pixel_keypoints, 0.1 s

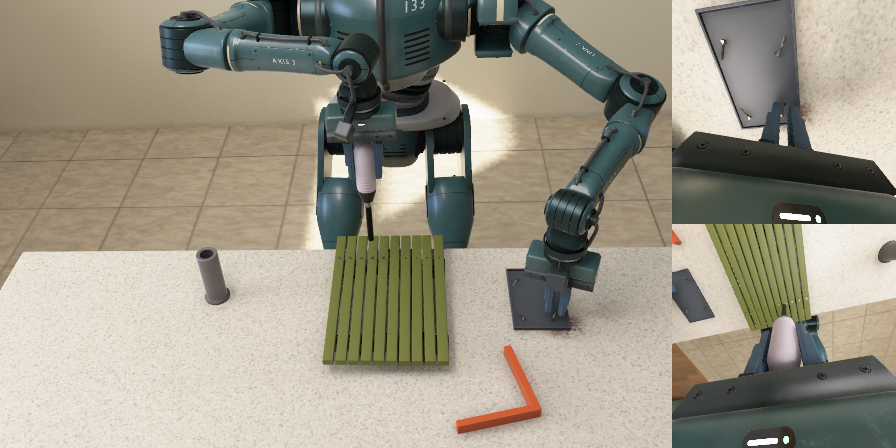R 49 -90 1264, 9 76 64, -99 2 11, 34. L 378 140 1288, 9 76 64, 90 21 -37, 11. Base. Camera 988, -9 -77 -64

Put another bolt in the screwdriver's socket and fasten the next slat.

R523326500534417501522418498 L724548504727628504708621504 B500500500
